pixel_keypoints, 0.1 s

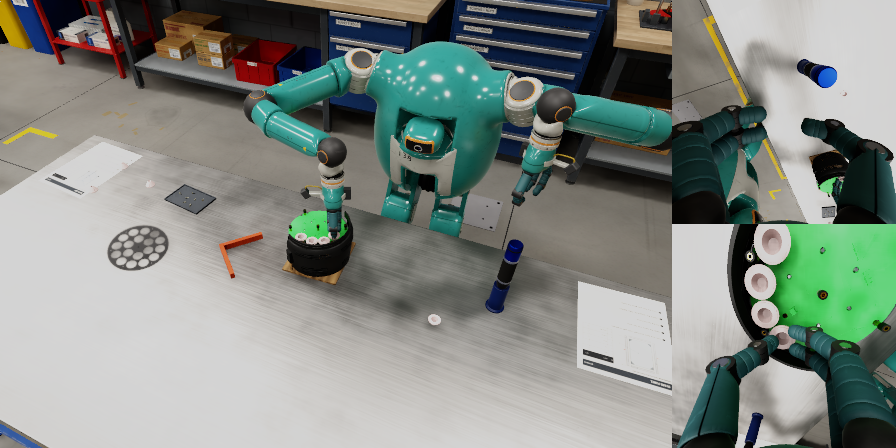R -5 16 1275, 2 81 59, 1 -59 81, 10, tips 0 -14 145, 12 13 147, -12 13 147. L 442 -61 1099, 1 74 67, -69 48 -53, 34, tips 0 26 130, 12 -25 130, -12 -25 130. Base. Camera 1007, -1 -74 -67

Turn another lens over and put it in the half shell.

R496451501497511504497505497t500504498i500497499m500497499 L701395500682466502691453498t500499500i500500500m500500500 B500500500
